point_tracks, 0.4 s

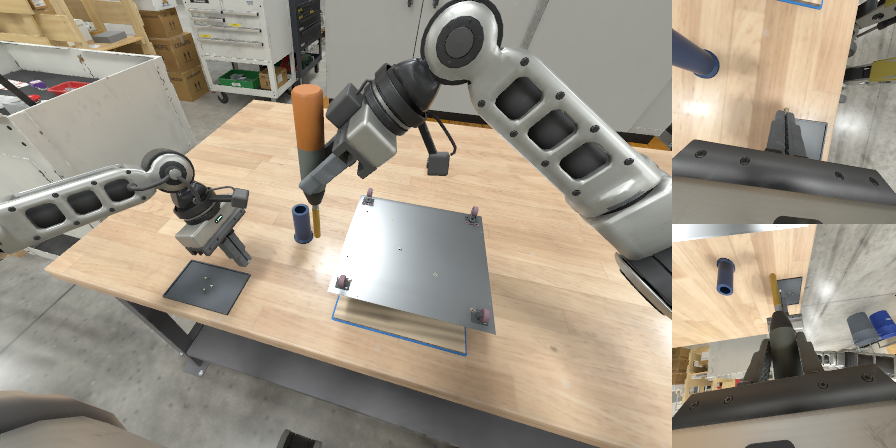R -30 -67 365, -67 45 59, -13 71 -69, 34. L -185 69 541, 34 72 60, -33 69 -64, 2. Base. Head 16 46. Camera 507, 0 -70 -72
0: (382.0, 111.7, 0.294)
1: (316.1, 161.9, 0.384)
2: (308.5, 185.8, 0.346)
10: (203.5, 212.5, 0.468)
11: (238.6, 261.9, 0.534)
12: (244.6, 253.5, 0.548)
base: (0.000, 0.000, 0.000)
head: (0.273, 0.801)

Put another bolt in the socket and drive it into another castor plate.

0: (372.5, 94.7, 0.298)
1: (306.2, 155.4, 0.374)
2: (303.4, 163.7, 0.360)
10: (209.1, 204.7, 0.473)
11: (255.9, 252.3, 0.521)
12: (260.9, 244.5, 0.534)
head: (0.275, 0.801)
